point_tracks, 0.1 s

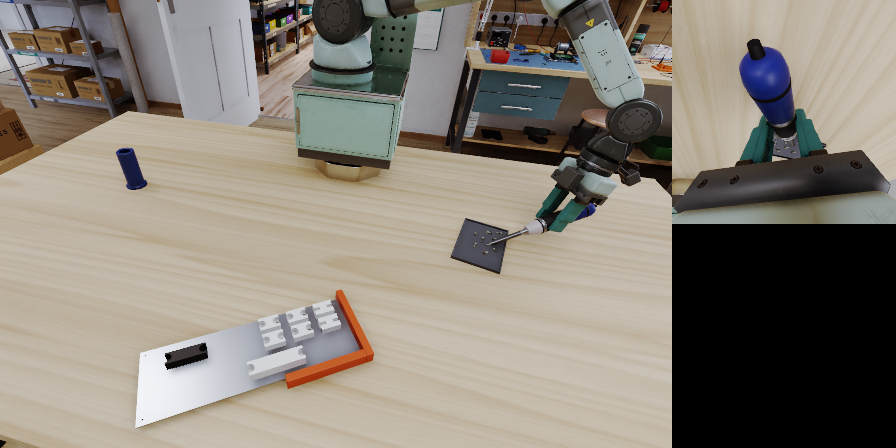R 452 -8 740, -31 79 53, 21 61 -77, 32. Camera 1247, 3 -79 -61
0: (590.0, 169.5, 0.676)
1: (541.8, 211.7, 0.761)
2: (558.7, 226.6, 0.720)

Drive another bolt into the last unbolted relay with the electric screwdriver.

0: (587.6, 170.2, 0.674)
1: (545.3, 217.0, 0.747)
2: (551.8, 222.9, 0.731)
